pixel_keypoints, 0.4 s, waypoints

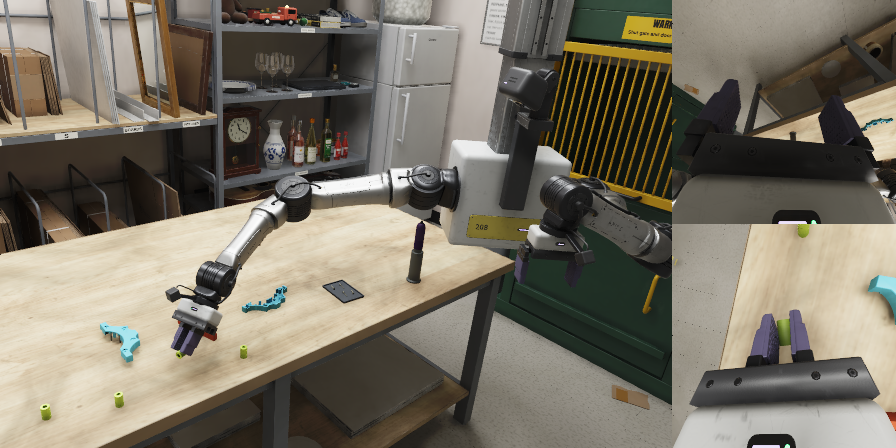R -351 282 1224, -37 87 -31, -89 -24 40, 16. L 431 108 1099, -7 91 40, -100 -7 -1, 94. Base. Camera 834, 7 -92 -39

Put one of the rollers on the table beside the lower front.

R409567594406636597398635585 L721497500 B500500500
